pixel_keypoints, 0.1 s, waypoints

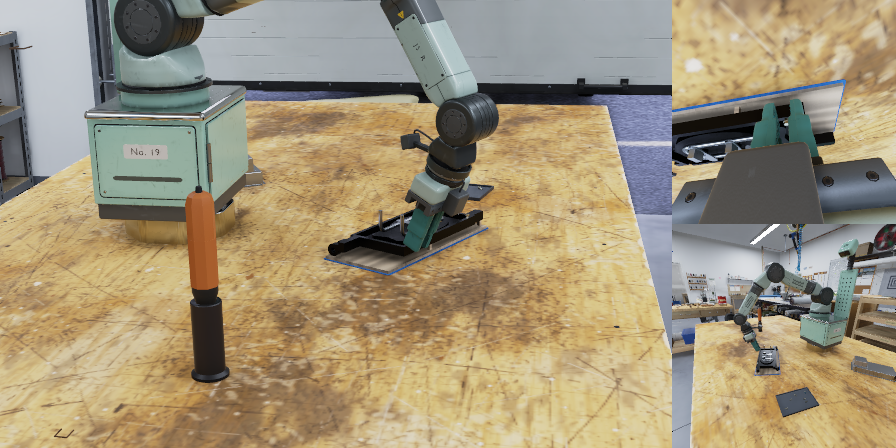R 131 24 1680, -29 81 52, -63 24 -73, 14. Camera 570, -2 -95 -30

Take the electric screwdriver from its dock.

R606424498586512498574520498
